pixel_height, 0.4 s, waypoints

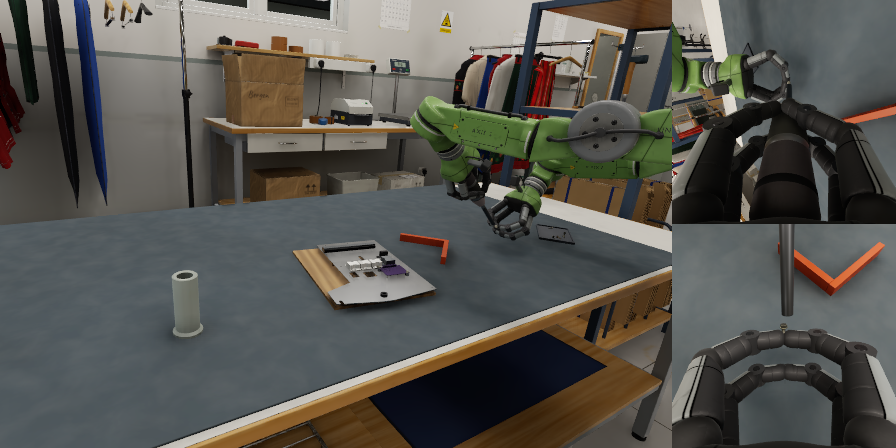R 456 353 1061, -59 72 -36, -52 0 85, 0, tips 19 -6 130, 18 7 130, -18 5 129, -18 -5 129. L 354 225 1003, 59 67 44, -57 74 -36, 0, tips 22 4 142, 18 -10 144, -18 -9 143, -18 17 145. Base. Camera 404, 2 31 95, 100 -6 0

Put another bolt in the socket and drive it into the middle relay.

R495231055t500509495i500481484m500484489r500516489 L474189180500500500500t496492495i500522487m500521487r500472486 B500500500
